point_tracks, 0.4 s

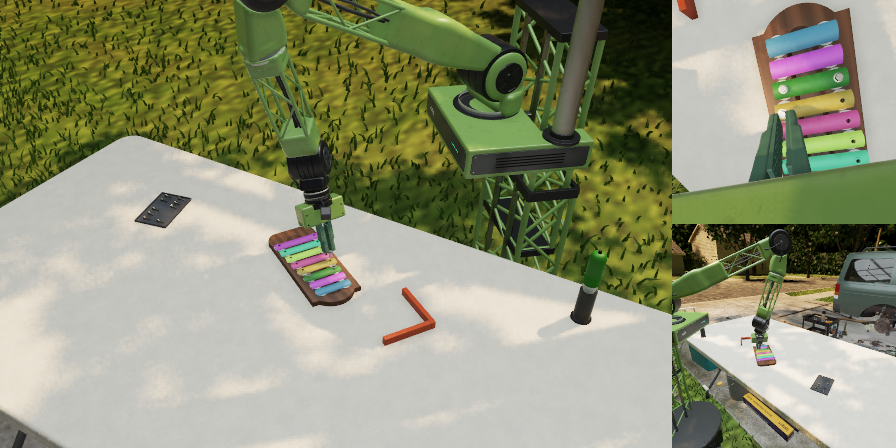R -16 72 1731, 20 93 31, -87 31 -38, 7. Base. Camera 1123, 1 -81 -59
0: (318.7, 207.0, 1.693)
1: (333.2, 250.3, 1.736)
2: (323.7, 253.9, 1.726)
base: (0.000, 0.000, 0.000)

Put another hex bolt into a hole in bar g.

0: (318.7, 207.9, 1.695)
1: (332.0, 251.6, 1.736)
2: (325.0, 254.2, 1.728)
